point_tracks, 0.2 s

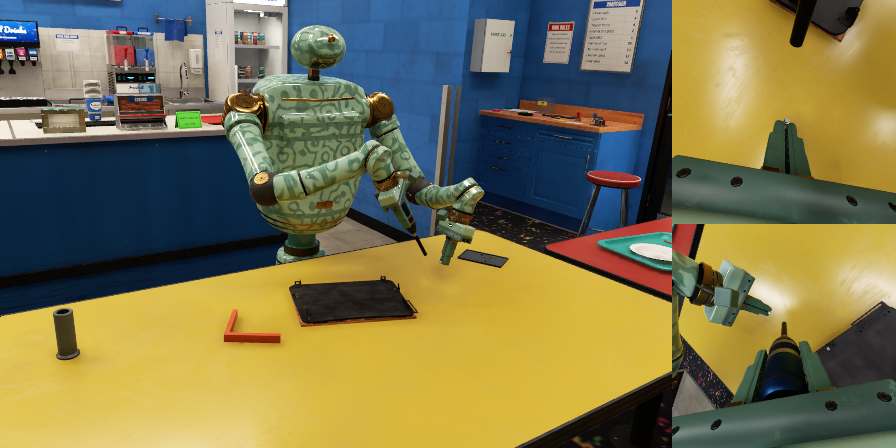R 195 -14 1515, 46 75 48, -24 62 -74, 36. L 323 108 1635, -28 94 17, -44 -29 85, 2. Base. Camera 661, 3 -95 -30
0: (387.8, 183.8, 1.458)
1: (407.5, 211.6, 1.536)
2: (404.7, 224.3, 1.495)
10: (457.0, 221.2, 1.615)
11: (441.8, 258.2, 1.644)
12: (446.3, 260.7, 1.626)
base: (0.000, 0.000, 0.000)

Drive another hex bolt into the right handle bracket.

0: (388.0, 185.1, 1.460)
1: (407.3, 216.4, 1.525)
2: (406.4, 221.0, 1.510)
10: (451.9, 222.4, 1.596)
11: (433.9, 259.2, 1.619)
12: (438.1, 261.6, 1.602)
